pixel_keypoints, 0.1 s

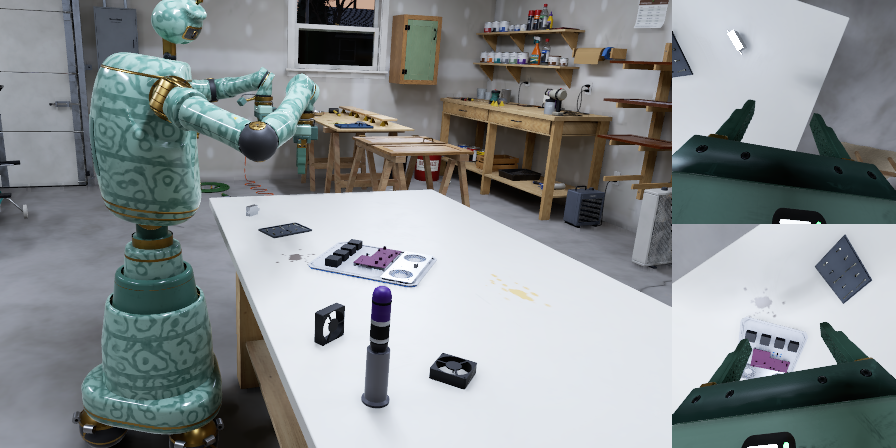R -100 -165 1623, -4 96 28, -10 -28 95, 96. L -271 -319 2114, -4 96 29, -31 -28 91, 78. Base. Camera 557, 4 -96 -28

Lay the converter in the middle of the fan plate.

R465349500465418500463407500 L427321500 B499497504
